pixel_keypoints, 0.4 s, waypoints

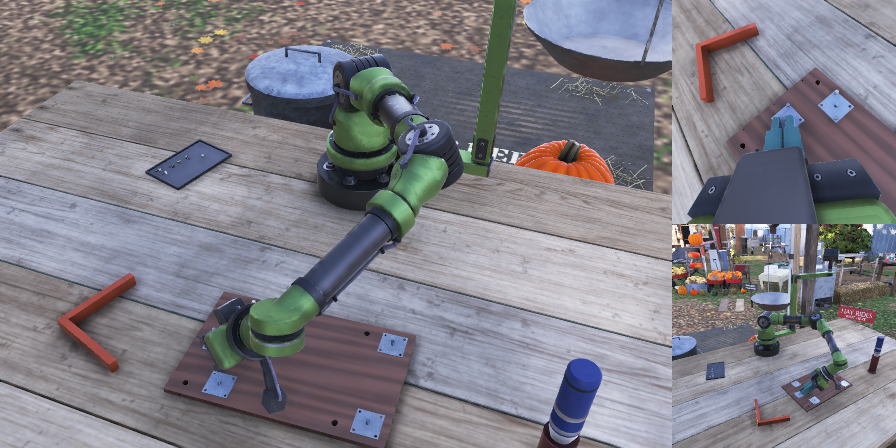R -162 165 919, -44 23 87, 76 -42 50, 6. Camera 1502, -1 -77 -64

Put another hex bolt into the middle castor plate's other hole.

R416680498378683499396668501
